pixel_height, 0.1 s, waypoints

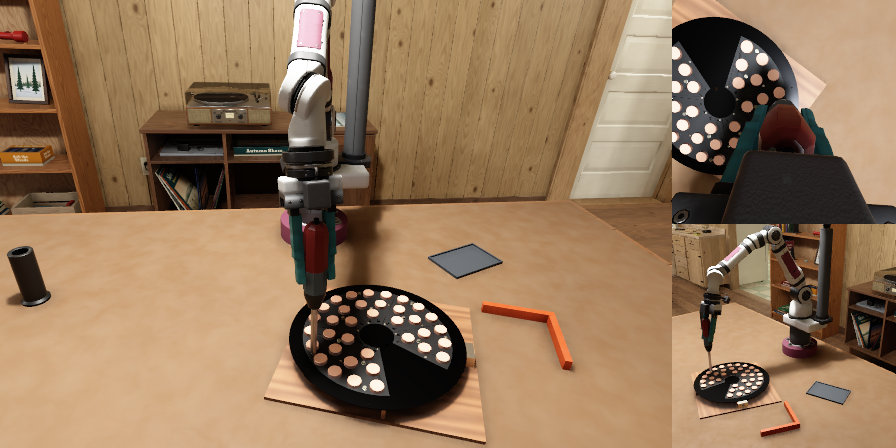R -14 336 503, 9 96 -25, -94 0 -33, 32. Camera 520, 2 46 89, 100 -4 0

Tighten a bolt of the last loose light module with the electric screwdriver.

R314272183500501501488
